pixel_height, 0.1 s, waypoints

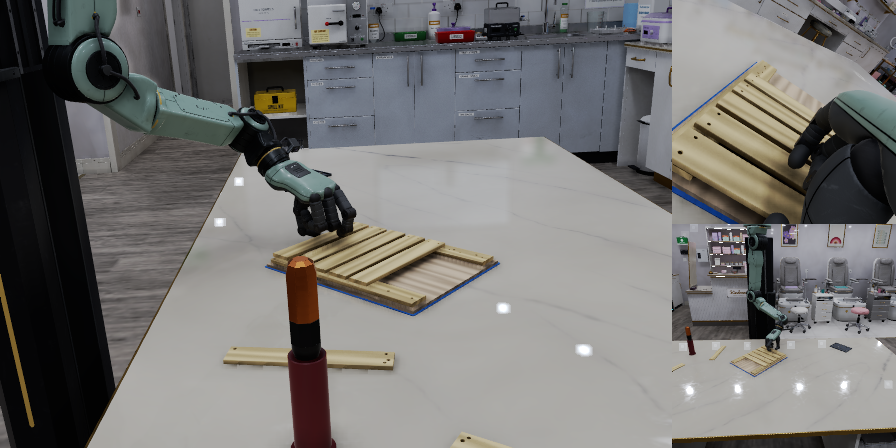R -33 424 1186, 21 97 -7, 72 -20 -66, 29, tips 22 22 129, 22 90 130, 8 52 89, -13 48 79. Base. Camera 445, -2 32 95, 100 5 0

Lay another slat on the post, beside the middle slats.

R326234026500500501499t500500500i500500500m500500500r500500500
